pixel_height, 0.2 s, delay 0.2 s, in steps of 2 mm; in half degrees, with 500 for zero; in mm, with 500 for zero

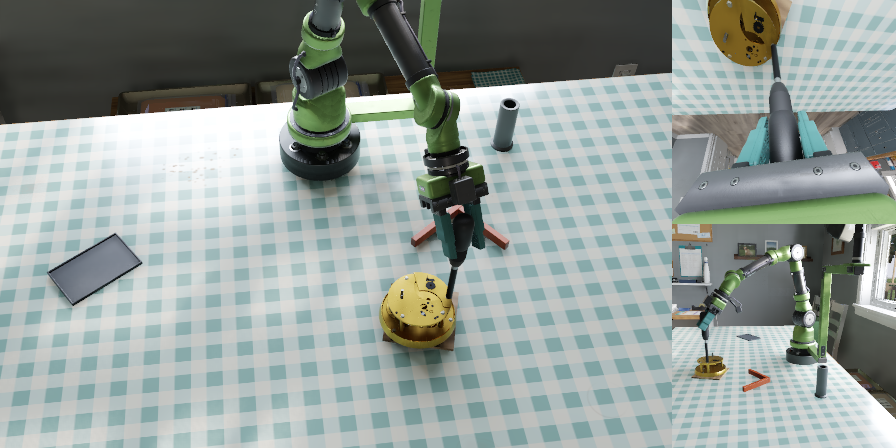R 195 990 798, 22 82 -53, 92 0 39, 39. Camera 1974, 0 76 65, 100 0 0

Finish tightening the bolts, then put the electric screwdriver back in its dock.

R461246489500500500490
